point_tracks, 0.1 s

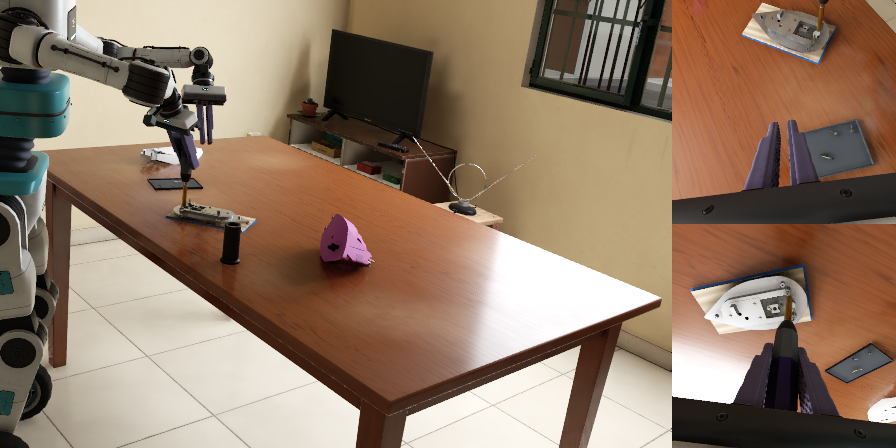R -395 -166 2135, 15 73 66, -82 -28 50, 29. L -391 -253 2391, 8 98 -18, -93 1 -37, 11. Base. Camera 726, 12 -94 -32
0: (175.5, 124.6, 2.055)
1: (194.8, 163.3, 2.122)
2: (181.5, 158.9, 2.147)
10: (203.2, 100.9, 2.413)
11: (200.3, 138.7, 2.386)
12: (210.3, 139.0, 2.397)
base: (0.000, 0.000, 0.000)

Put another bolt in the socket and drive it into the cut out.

0: (175.0, 126.6, 2.056)
1: (192.9, 165.0, 2.125)
2: (182.4, 161.5, 2.144)
